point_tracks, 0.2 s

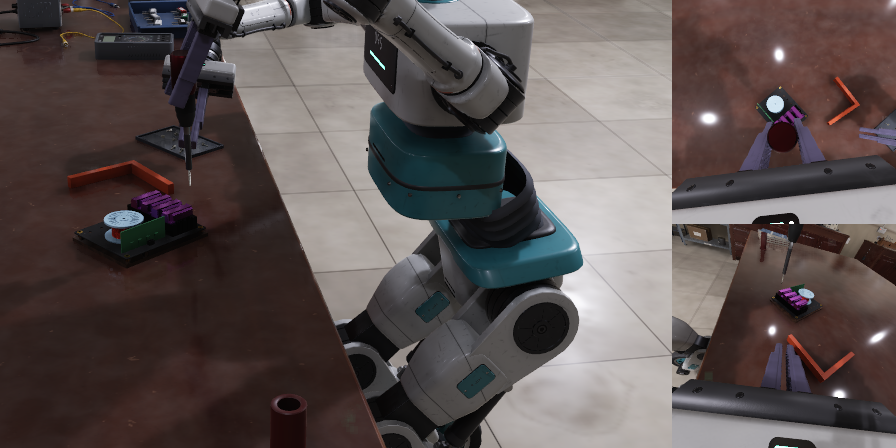R -261 -149 1944, -7 85 -51, -99 -13 -7, 8. L -240 -197 1660, -41 86 30, -26 -42 87, 38. Base. Camera 758, 4 -91 -42
0: (196.6, 84.8, 2.006)
1: (195.0, 139.5, 1.945)
2: (179.2, 137.4, 1.943)
10: (205.3, 19.5, 1.624)
11: (173.2, 86.5, 1.685)
12: (178.1, 98.8, 1.635)
base: (0.000, 0.000, 0.000)

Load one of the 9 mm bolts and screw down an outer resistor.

0: (188.3, 65.4, 2.021)
1: (188.5, 127.5, 1.990)
2: (172.4, 125.4, 1.986)
10: (203.5, 35.4, 1.602)
11: (173.1, 101.3, 1.666)
12: (170.0, 111.2, 1.625)
